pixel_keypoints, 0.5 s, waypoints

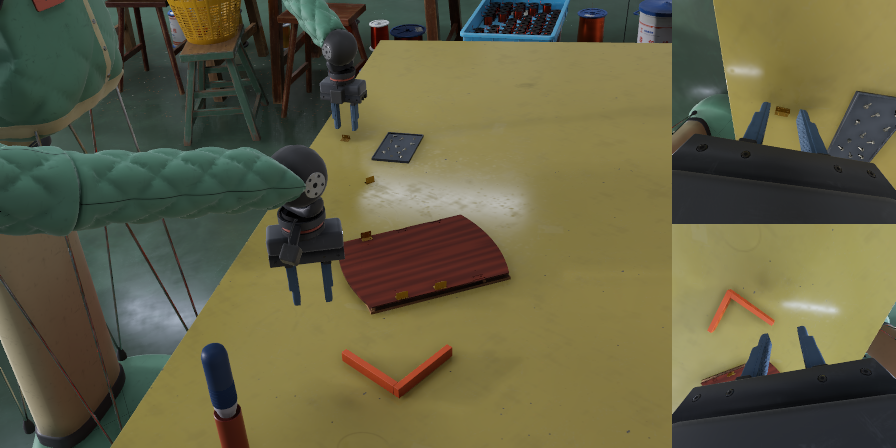R -36 108 1183, 9 84 53, -99 12 -1, 38. L 27 -260 1999, 9 84 53, 91 15 -39, 38. Camera 1655, -9 -84 -54

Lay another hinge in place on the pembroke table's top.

R467506500 L507299506520364506500361506
